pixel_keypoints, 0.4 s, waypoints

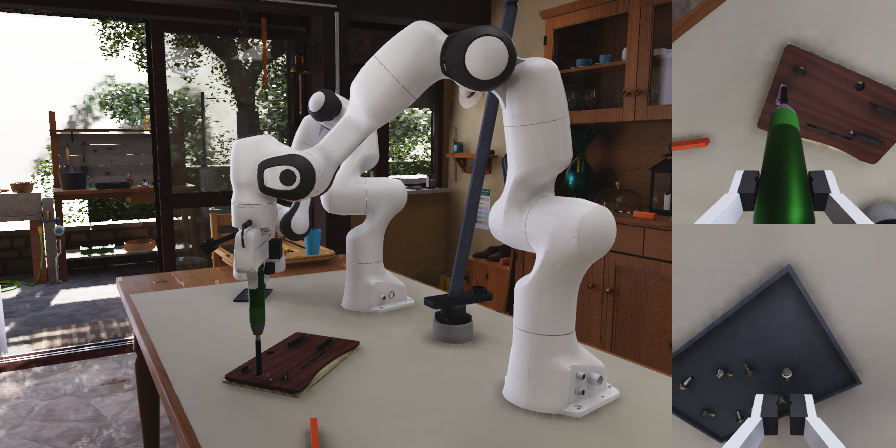R -247 202 1894, 0 99 13, 65 -10 76, 7. L -160 111 1151, 1 99 14, 7 -14 99, 33. Camera 487, -1 -99 -14

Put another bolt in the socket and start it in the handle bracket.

R424537500420591498429589502 L418498500421584486419588515
